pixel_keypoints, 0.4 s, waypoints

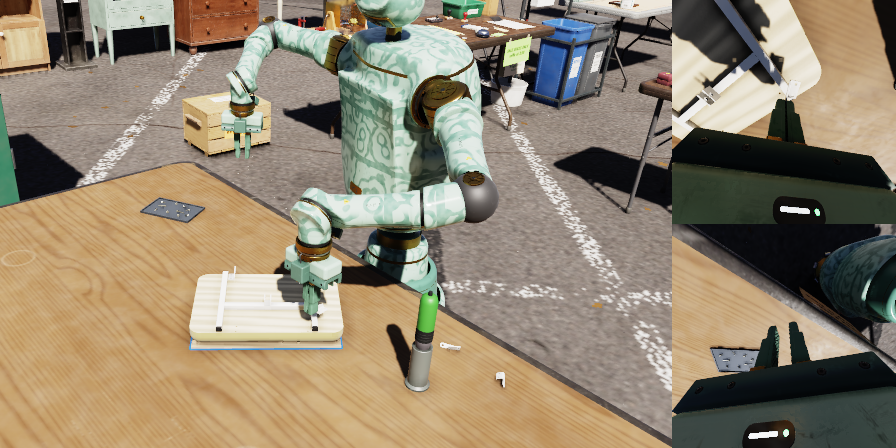R -268 -203 1895, -6 88 47, 100 7 -1, 16. L -50 164 1313, -6 89 45, 73 34 -59, 1. Base. Camera 849, 6 -88 -47

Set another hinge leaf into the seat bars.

R406334500400393500413394500 L428551483430633485423630479 B499499500
